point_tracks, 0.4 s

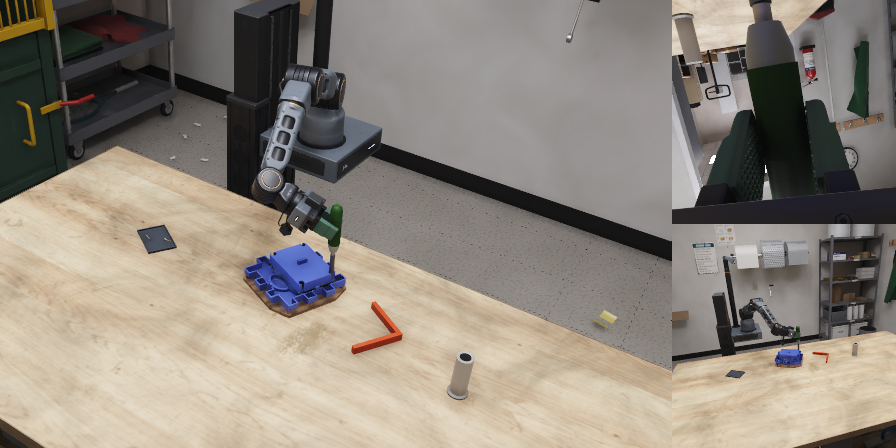R -7 10 1814, 84 55 6, 28 -52 81, 30. Base. Camera 1964, 8 -83 -55
0: (290.6, 200.0, 1.807)
1: (329.1, 232.4, 1.793)
2: (335.0, 221.7, 1.834)
base: (0.000, 0.000, 0.000)

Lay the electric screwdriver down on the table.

0: (290.6, 200.4, 1.807)
1: (330.8, 229.6, 1.806)
2: (333.1, 225.4, 1.823)
